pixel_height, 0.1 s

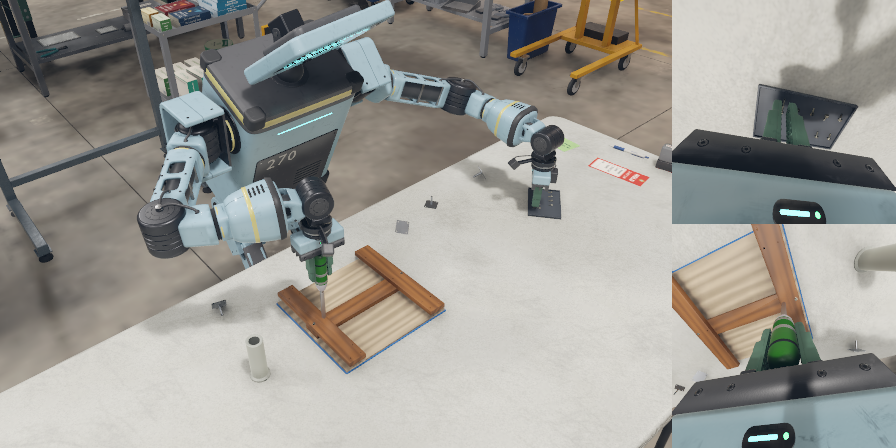R -78 940 1065, 0 100 1, -86 0 -51, 31. L 553 1092 1527, 0 100 0, 26 0 97, 8. Base. Camera 1122, -3 60 80, 100 4 0

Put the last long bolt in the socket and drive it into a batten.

R319273178500500500469 L535202024500500500501
